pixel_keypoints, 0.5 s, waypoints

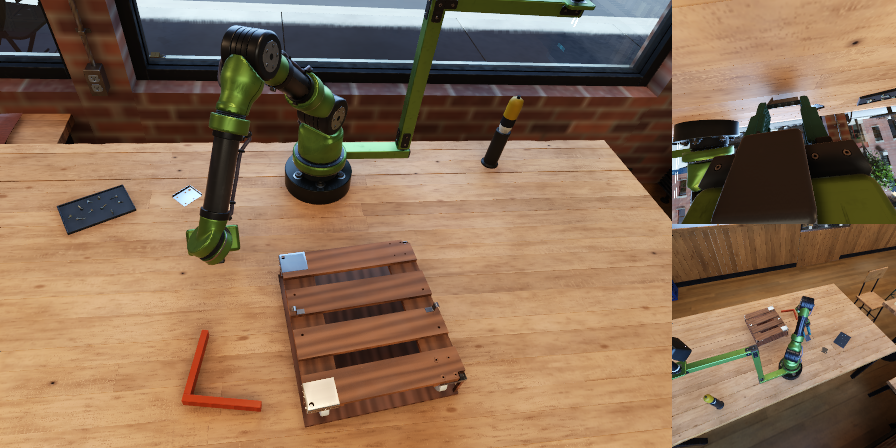R -256 29 940, -22 -1 98, -97 11 -22, 44. Camera 778, 8 -67 -74

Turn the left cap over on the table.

R376498519395524509368529511
